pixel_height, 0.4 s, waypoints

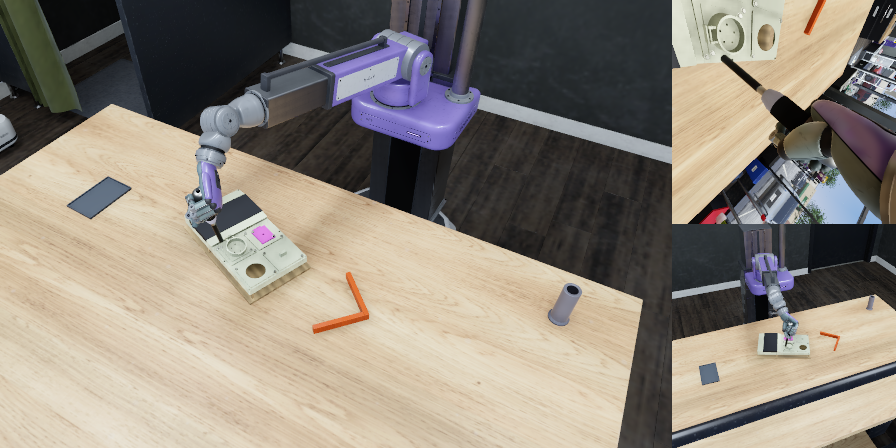R -323 813 814, -76 44 -48, 65 43 -63, 0, tips 36 65 102, 19 32 74, 5 29 74, -8 26 70, -18 29 65. Base. Camera 1021, 1 71 71, 100 -1 0

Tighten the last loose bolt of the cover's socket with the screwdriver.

R181227191498492498500t498503498i501500483m500500500r500500499l503501498
